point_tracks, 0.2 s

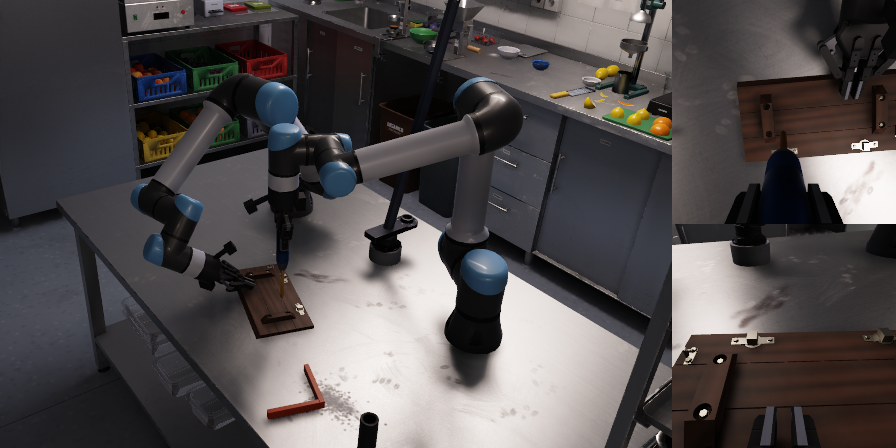R -252 164 1889, 78 36 51, 31 49 -82, 10. L -134 35 1708, -5 86 51, -26 -50 82, 32. Camera 1892, 5 -87 -50
0: (207.3, 267.8, 1.827)
1: (243.8, 278.9, 1.901)
2: (246.0, 284.9, 1.877)
10: (282.5, 194.9, 1.647)
11: (279.7, 231.5, 1.729)
12: (283.9, 242.3, 1.686)

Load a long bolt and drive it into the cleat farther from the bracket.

0: (207.4, 267.3, 1.827)
1: (243.9, 278.6, 1.901)
2: (246.0, 284.6, 1.876)
10: (288.1, 202.6, 1.636)
11: (285.7, 240.3, 1.714)
12: (289.2, 249.1, 1.679)
